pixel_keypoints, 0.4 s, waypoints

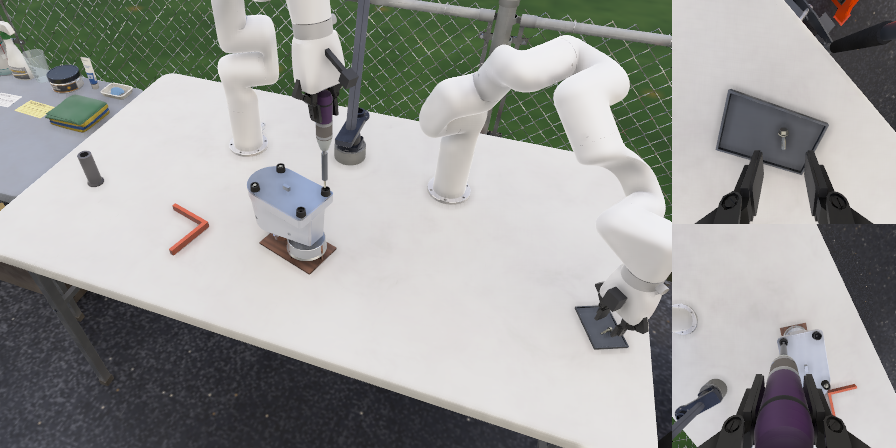R -26 -243 1064, 11 79 60, -76 45 -46, 37. L 609 212 1133, 0 70 71, 40 65 -64, 40. Camera 1010, 0 -71 -71

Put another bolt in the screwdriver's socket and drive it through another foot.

R480242502492324494484330510 L795591500
